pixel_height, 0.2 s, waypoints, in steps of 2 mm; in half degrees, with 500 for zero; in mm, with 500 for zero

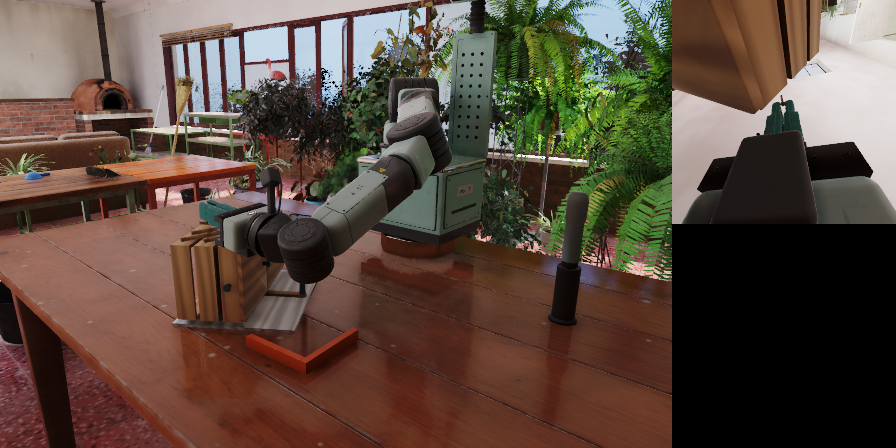R -217 196 796, -78 -12 62, -63 4 -78, 6. Camera 1165, 0 27 96, 100 1 0

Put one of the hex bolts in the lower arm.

R209220476501499500494
